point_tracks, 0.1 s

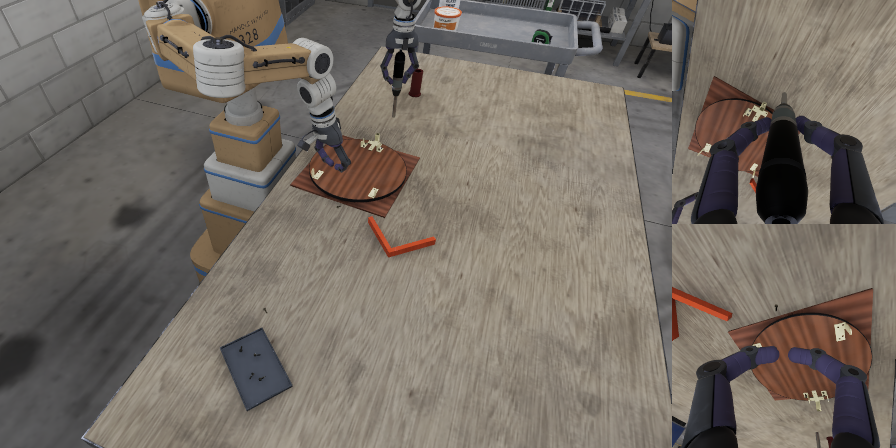R -3 -148 1132, 17 66 73, -66 -47 58, 9, tips 0 -13 130, 0 12 130. L 187 -439 1301, -1 72 69, 99 -10 11, 23, tips 0 20 146, 0 -20 146. Base. Camera 824, 1 -70 -71
0: (325.4, 129.3, 1.044)
1: (337.6, 168.9, 1.124)
2: (330.3, 164.6, 1.140)
3: (0.000, -0.013, 0.130)
4: (0.000, 0.012, 0.130)
10: (401.3, 37.8, 1.218)
11: (403.8, 77.8, 1.303)
12: (389.8, 78.7, 1.299)
13: (0.000, 0.020, 0.146)
14: (0.000, -0.020, 0.146)
base: (0.000, 0.000, 0.000)

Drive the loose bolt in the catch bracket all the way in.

0: (325.4, 129.3, 1.044)
1: (337.6, 168.8, 1.123)
2: (330.3, 164.5, 1.140)
4: (0.000, 0.013, 0.131)
10: (401.4, 37.4, 1.218)
11: (401.4, 77.6, 1.302)
12: (392.2, 78.2, 1.299)
13: (0.000, -0.004, 0.136)
14: (0.000, 0.015, 0.128)
base: (0.000, -0.056, 0.002)
